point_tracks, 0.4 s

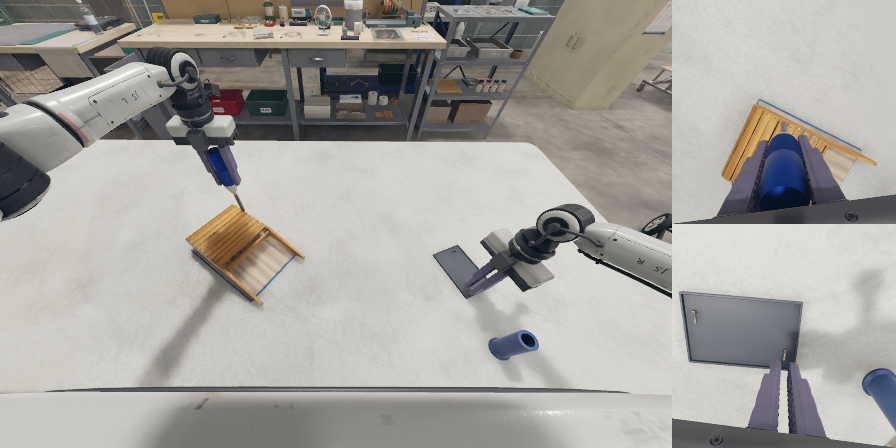R 361 166 590, -18 65 74, 32 75 -58, 9. L -293 -120 608, 0 61 79, 100 1 0, 37. Base. Head 0 52. Camera 605, 0 -62 -79
0: (505.8, 262.3, 0.502)
1: (468.1, 281.1, 0.599)
2: (475.6, 291.2, 0.582)
10: (207.4, 138.3, 0.514)
11: (237.6, 178.7, 0.608)
12: (216.7, 178.6, 0.608)
base: (0.000, 0.000, 0.000)
head: (0.002, 0.907)

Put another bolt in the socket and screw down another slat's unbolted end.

0: (505.8, 262.4, 0.502)
1: (468.2, 281.1, 0.599)
2: (475.7, 291.4, 0.582)
10: (206.8, 137.3, 0.516)
11: (230.4, 177.6, 0.611)
12: (223.0, 177.6, 0.611)
head: (0.003, 0.909)
